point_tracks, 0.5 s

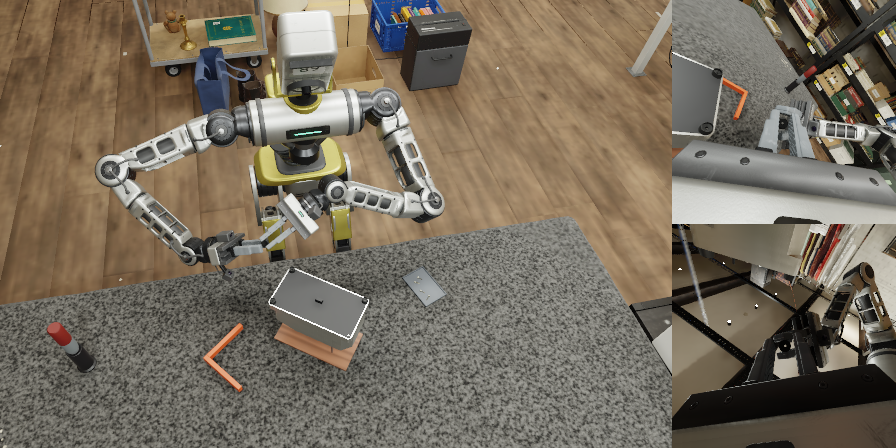R -188 56 1289, 92 -8 -38, 33 -32 89, 26. L -170 42 1275, -78 63 -5, -63 -78 -5, 15. Base. Camera 1316, 3 -61 -79
0: (219.7, 248.4, 1.334)
1: (255.5, 248.7, 1.268)
2: (264.1, 242.1, 1.309)
10: (304.3, 209.7, 1.281)
11: (262.1, 234.6, 1.274)
12: (271.0, 245.5, 1.276)
base: (0.000, 0.000, 0.000)

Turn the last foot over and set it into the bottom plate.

0: (209.3, 254.6, 1.343)
1: (245.1, 255.2, 1.280)
2: (253.6, 248.9, 1.322)
10: (315.7, 208.6, 1.259)
11: (273.9, 235.2, 1.257)
12: (282.0, 244.8, 1.258)
